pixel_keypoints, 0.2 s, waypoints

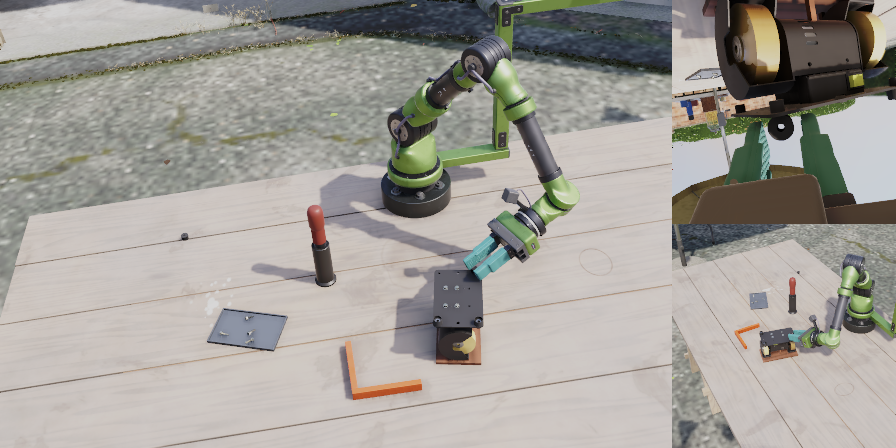R 276 85 1558, -78 63 -4, 46 53 -71, 26. Camera 1210, -11 -76 -64

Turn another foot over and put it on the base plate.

R671492475629554498643574498
